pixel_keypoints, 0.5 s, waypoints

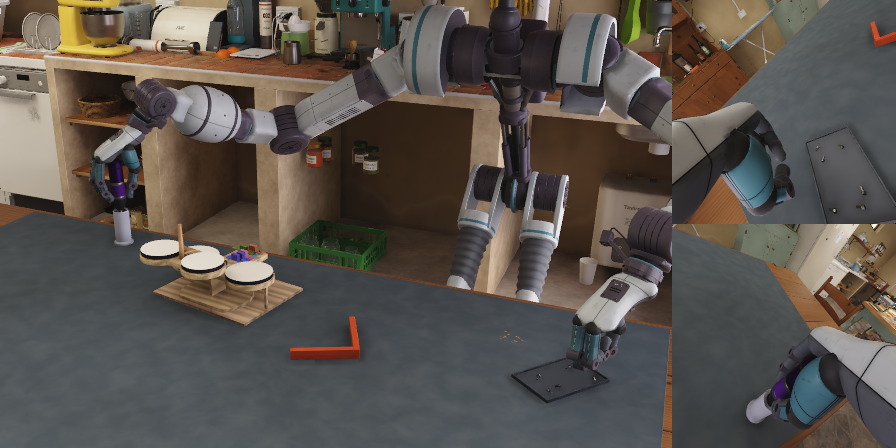R -546 -79 1970, 2 93 36, -94 14 -31, 25, tips 22 35 153, 33 81 155, 9 80 154. L 440 244 1341, -1 93 37, 78 -23 58, 0, tips 24 -44 134, 27 -72 136, 9 -54 93. Base. Camera 1547, 0 -93 -37

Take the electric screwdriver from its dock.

R276345488288415487275416490t502524493i498487496m500490496 L763617500t500500500m500500500 B500500500
